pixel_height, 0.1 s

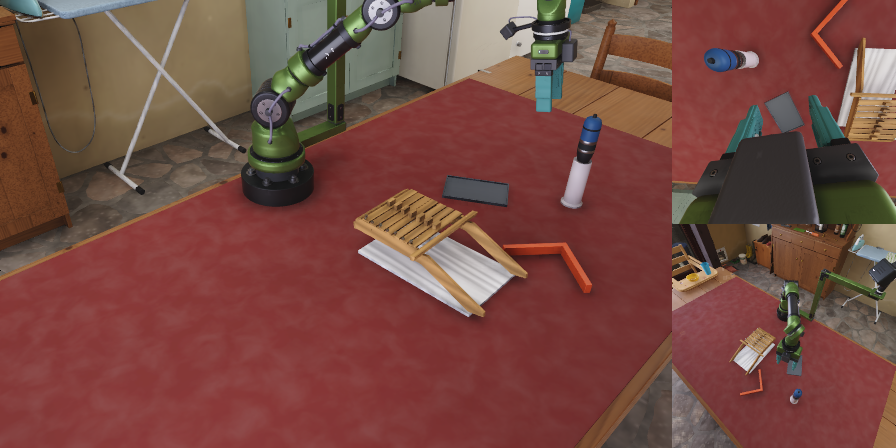R 428 498 1135, 15 98 -10, -52 -1 -85, 64. Camera 771, 0 58 82, 100 -1 0

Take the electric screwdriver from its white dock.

R567101257495476488500
